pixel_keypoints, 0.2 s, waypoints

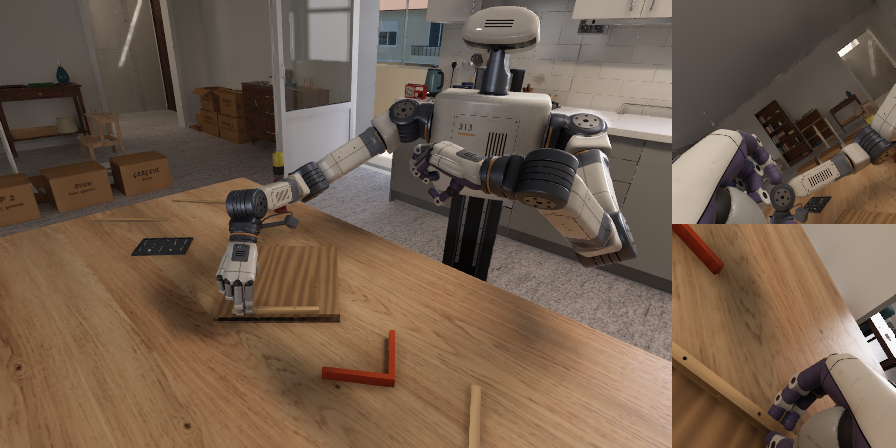R -195 177 846, -8 92 38, 4 38 -92, 7, tips 16 37 123, 23 59 125, 6 59 124, -10 43 56, -21 42 51. L 157 -75 730, -51 42 75, 53 84 -11, 20, tips 17 -22 106, 17 -71 108, 6 -43 74, -10 -40 66, -21 -39 60. Base. Camera 564, 1 -90 -43

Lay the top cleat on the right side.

R410548500411617497409625504t501509497i500496499m499494497r500500500l500500500 L632385500t500501500i500500500m500500500r500500500l500500500 B500500500
